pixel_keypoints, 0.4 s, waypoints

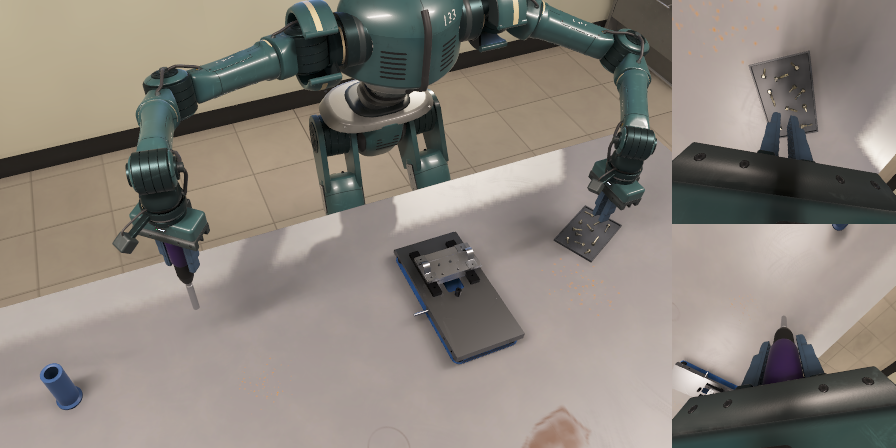R -261 62 1030, 1 66 75, -94 -24 22, 35. L 601 -24 1375, 0 66 75, -36 -70 62, 11. Base. Camera 1091, 0 -66 -75

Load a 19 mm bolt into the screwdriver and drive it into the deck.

R331481499351554503341550496 L781426506756480502770486509 B500500500
